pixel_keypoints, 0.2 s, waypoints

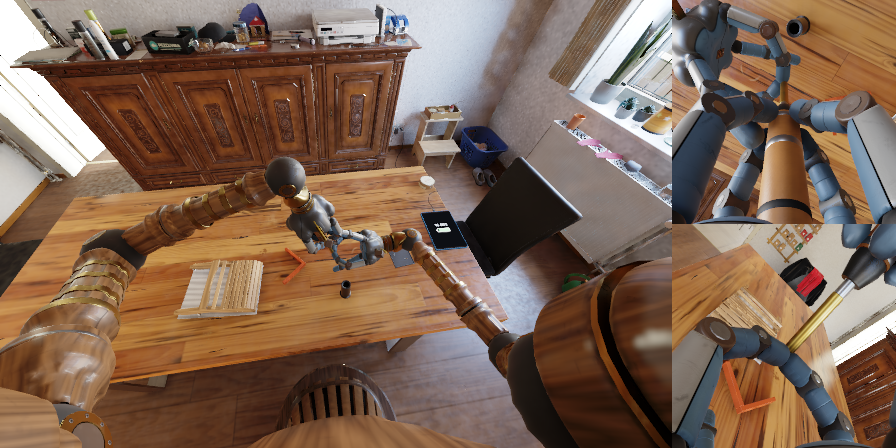R -15 101 827, -99 16 -5, -16 -79 59, 0, tips 0 -7 163, 131 0 168, 0 7 162, -131 0 169. L -39 42 727, 23 49 84, -23 86 -44, 23, tips 0 21 178, 21 0 178, 0 -22 178, -22 0 178. Base. Camera 991, 0 -61 -79

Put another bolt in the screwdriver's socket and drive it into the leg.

R528532509495546505494539505t500502499i500500500m500498498r501500501 L474489501486525505487513496t498479487i472498482m502531481r530502481 B500500500
